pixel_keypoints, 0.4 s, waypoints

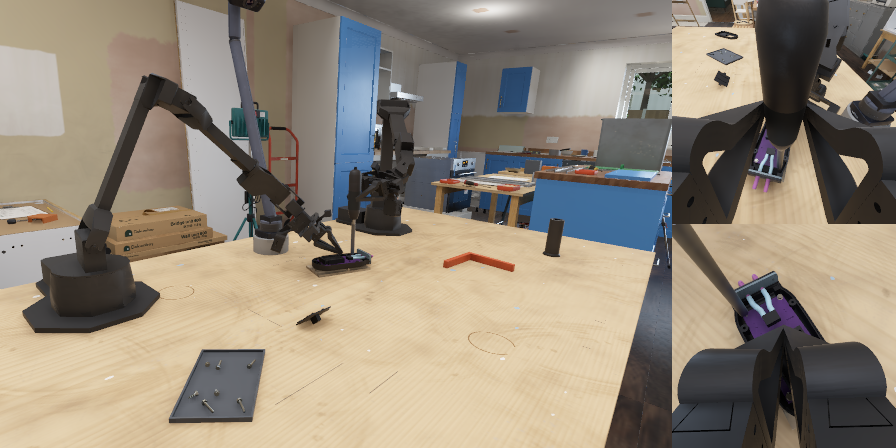R 4 68 979, 70 70 17, 0 23 -97, 0. L 49 -66 993, -74 46 -49, -63 -20 75, 32. Camera 337, 4 -97 -23

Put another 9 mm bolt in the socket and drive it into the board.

R467489500501537500501541500 L549432501512460499524463504
